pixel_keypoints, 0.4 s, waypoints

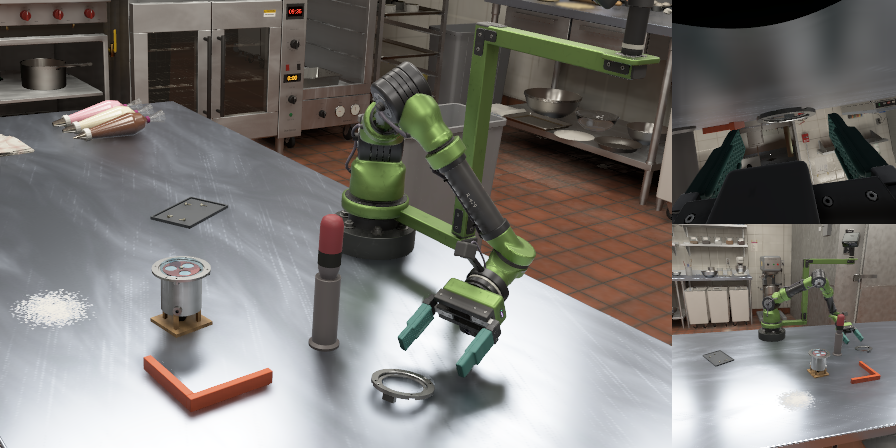R 144 187 1274, -62 63 -47, 75 28 -60, 94. Camera 657, 6 -93 -36

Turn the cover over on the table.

R610620468536690457605731464
